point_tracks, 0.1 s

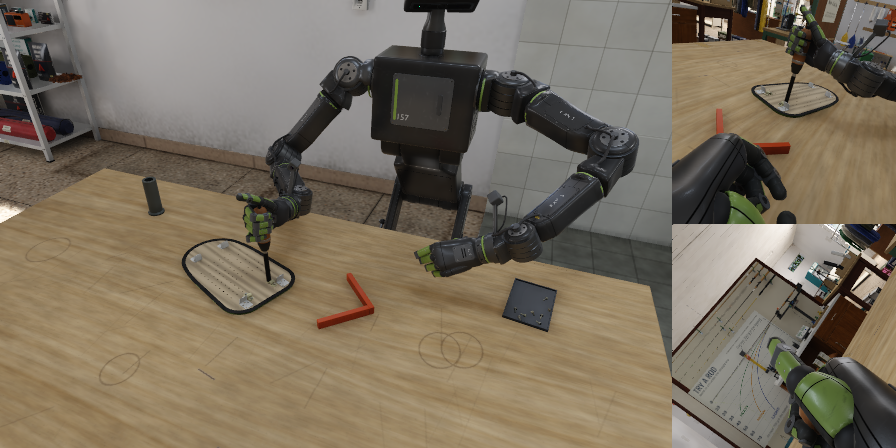R -151 5 976, 22 39 -89, -97 3 -23, 0, tips 66 95 80, 21 34 69, 6 30 61, -11 28 62, -29 44 74. L 213 70 1088, -34 17 92, 92 -14 37, 3, tips 18 -34 106, 18 -60 108, 6 -43 74, -10 -40 66, -21 -39 60. Base. Camera 728, 0 -84 -54
0: (258.4, 205.2, 1.084)
1: (267.7, 225.4, 0.979)
2: (258.1, 225.6, 0.974)
3: (0.066, 0.095, 0.080)
4: (0.021, 0.034, 0.069)
5: (0.006, 0.030, 0.061)
6: (-0.011, 0.028, 0.062)
7: (-0.029, 0.044, 0.074)
10: (456.0, 246.9, 0.977)
11: (430.3, 252.3, 1.092)
12: (421.9, 254.0, 1.083)
13: (0.018, -0.034, 0.106)
14: (0.018, -0.060, 0.108)
15: (0.006, -0.043, 0.074)
16: (-0.010, -0.040, 0.066)
17: (-0.021, -0.039, 0.060)
base: (0.000, 0.000, 0.000)

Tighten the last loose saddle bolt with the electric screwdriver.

0: (259.3, 208.9, 1.087)
1: (268.1, 229.2, 0.982)
2: (258.6, 229.5, 0.977)
3: (0.064, 0.095, 0.081)
4: (0.021, 0.035, 0.065)
5: (0.005, 0.032, 0.058)
6: (-0.012, 0.030, 0.057)
7: (-0.029, 0.044, 0.072)
10: (455.9, 247.8, 0.976)
11: (430.1, 253.0, 1.091)
12: (421.9, 254.7, 1.083)
13: (0.018, -0.034, 0.107)
17: (-0.021, -0.039, 0.059)
